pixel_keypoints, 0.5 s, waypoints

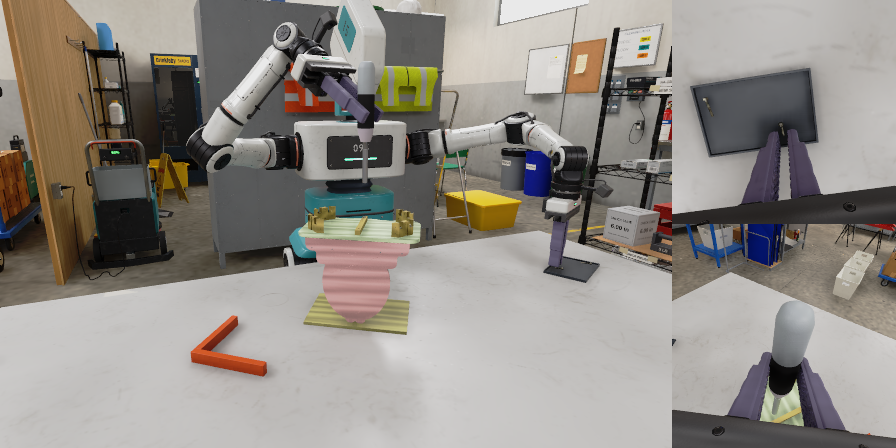R 62 -208 799, 61 70 -39, -68 21 -70, 32. L 562 93 1084, 0 96 28, -67 21 -71, 11. Base. Camera 409, 0 -96 -27

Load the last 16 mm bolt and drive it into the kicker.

R494281500535334486528334515 L725491502716561501720556501 B500500500
